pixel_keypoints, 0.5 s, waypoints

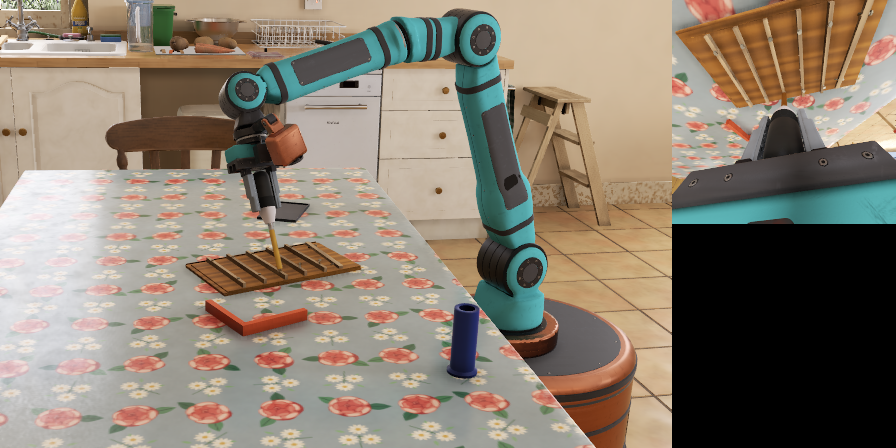R -139 -39 1773, 22 97 -8, 83 -14 54, 36. Base. Camera 1395, 3 -95 -30

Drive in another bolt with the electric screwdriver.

R440363474435457488455453485 B500500500
